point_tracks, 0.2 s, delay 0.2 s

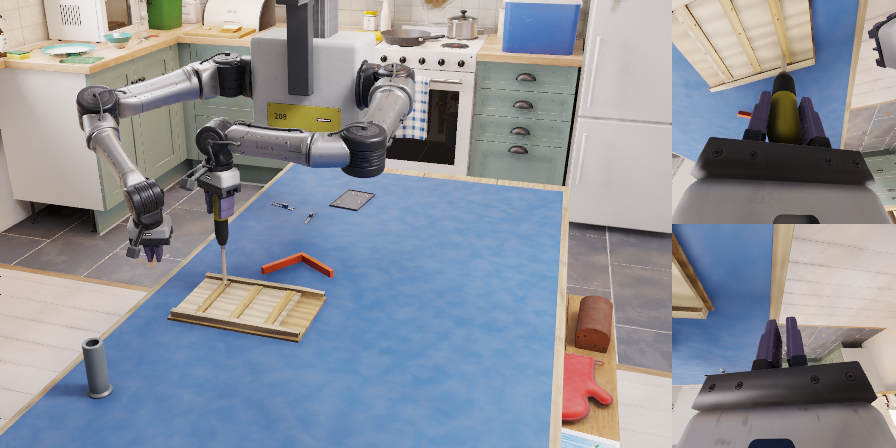R -443 73 1782, -1 76 64, -100 1 -2, 10. L -267 -33 1678, -1 91 41, -72 -29 63, 32. Base. Camera 877, 0 -91 -41
0: (146.4, 214.9, 1.705)
1: (160.2, 252.7, 1.782)
2: (148.0, 252.8, 1.782)
10: (216.4, 159.3, 1.629)
11: (212.4, 205.4, 1.694)
12: (226.4, 211.7, 1.662)
base: (0.000, 0.000, 0.000)

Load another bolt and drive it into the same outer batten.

0: (146.3, 214.9, 1.705)
1: (160.2, 252.7, 1.782)
2: (147.9, 252.8, 1.782)
10: (216.5, 161.3, 1.631)
11: (216.8, 209.2, 1.687)
12: (222.1, 211.6, 1.674)
